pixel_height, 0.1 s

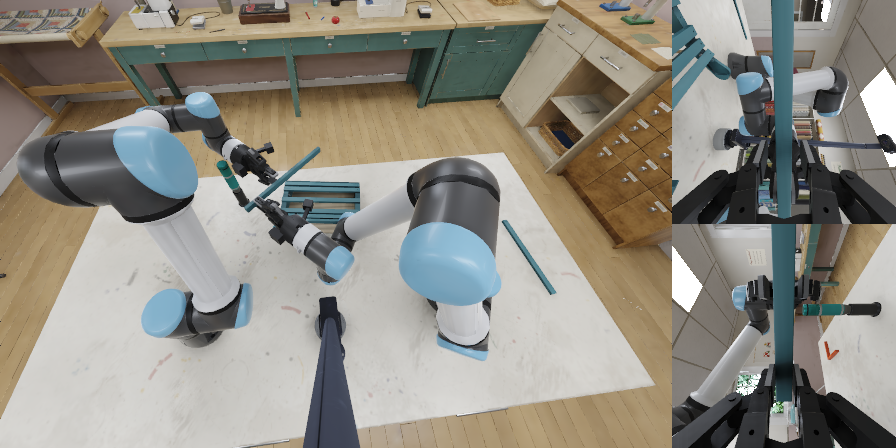R -205 547 373, -78 0 62, 0 100 0, 18. L -193 547 478, 79 0 -62, 0 -100 0, 36. Camera 847, 0 87 50, 100 0 0

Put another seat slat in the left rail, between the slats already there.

R262205301500500500482 L267173300500500500500
